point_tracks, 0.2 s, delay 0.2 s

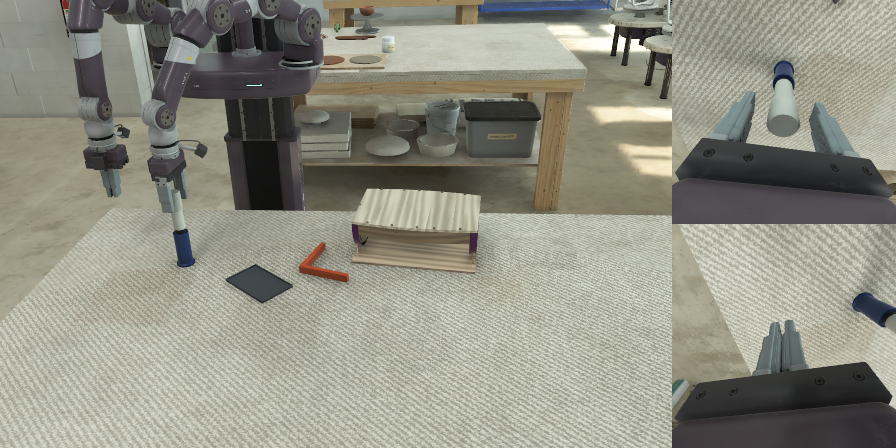R -582 -86 1638, 4 88 47, 99 2 -13, 6. L -404 -58 1568, 5 88 47, -20 47 -86, 70. Base. Camera 841, -4 -88 -46
0: (103.2, 147.1, 1.583)
1: (108.4, 190.1, 1.640)
2: (117.7, 190.3, 1.637)
10: (165.5, 155.1, 1.512)
11: (166.0, 207.7, 1.529)
12: (181.2, 192.2, 1.606)
base: (0.000, 0.000, 0.000)

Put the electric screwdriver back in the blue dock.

0: (103.4, 147.0, 1.583)
1: (108.1, 190.0, 1.640)
2: (118.1, 190.1, 1.637)
10: (161.4, 132.7, 1.485)
11: (162.1, 186.5, 1.503)
12: (177.8, 171.7, 1.580)
